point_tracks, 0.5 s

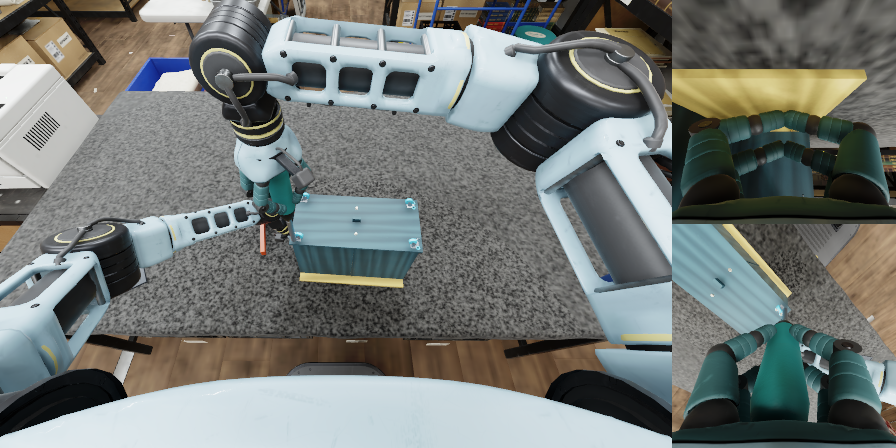R -90 -45 440, 1 51 86, -73 59 -34, 12, tips 18 -15 129, 19 13 129, -19 7 128, -19 -8 128. L -20 61 750, 66 43 61, 7 -85 52, 0, tips 19 6 106, 19 -6 106, -19 -6 108, -19 6 108. Base. Head 0 58. Camera 1442, 0 -53 -85
0: (262.5, 138.1, 0.336)
1: (288.0, 190.1, 0.445)
2: (272.4, 200.9, 0.434)
3: (0.018, -0.015, 0.129)
4: (0.019, 0.013, 0.129)
5: (-0.019, 0.007, 0.128)
6: (-0.019, -0.008, 0.128)
10: (295.6, 226.9, 0.676)
11: (328.3, 241.8, 0.755)
12: (327.7, 248.2, 0.744)
13: (0.019, 0.006, 0.106)
14: (0.019, -0.006, 0.106)
15: (-0.019, -0.006, 0.108)
16: (-0.019, 0.006, 0.108)
base: (0.000, 0.000, 0.000)
head: (0.001, 1.013)

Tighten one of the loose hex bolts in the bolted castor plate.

0: (262.0, 137.0, 0.337)
1: (284.9, 191.3, 0.443)
2: (275.1, 198.0, 0.436)
3: (0.016, 0.010, 0.116)
4: (0.026, -0.023, 0.102)
5: (-0.010, -0.016, 0.113)
6: (-0.010, 0.016, 0.113)
10: (295.1, 228.4, 0.681)
11: (327.8, 243.1, 0.759)
12: (327.2, 249.5, 0.749)
13: (0.019, 0.004, 0.106)
14: (0.019, -0.002, 0.105)
15: (-0.019, -0.002, 0.105)
16: (-0.019, 0.001, 0.105)
